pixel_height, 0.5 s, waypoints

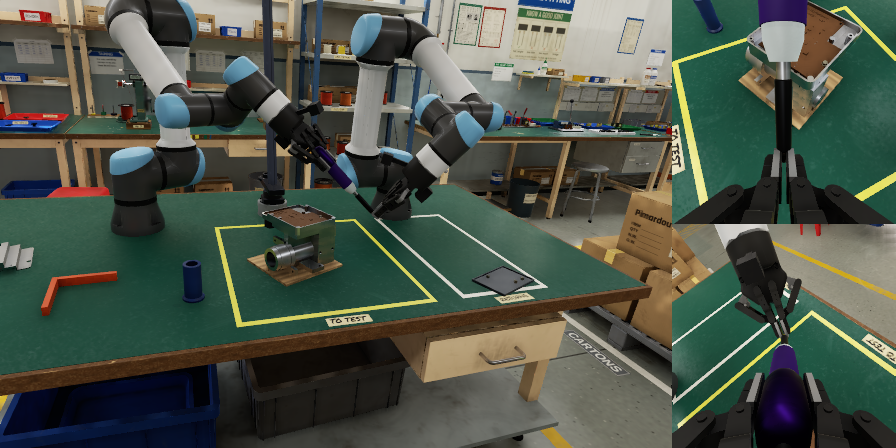R -12 251 1066, 74 67 -8, -33 26 -91, 34. L 137 362 1050, -63 77 7, 11 0 99, 3. Camera 544, 2 36 93, 100 -7 0

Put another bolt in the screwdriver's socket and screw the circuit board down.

R322158295500500500490 L380208183500500501497
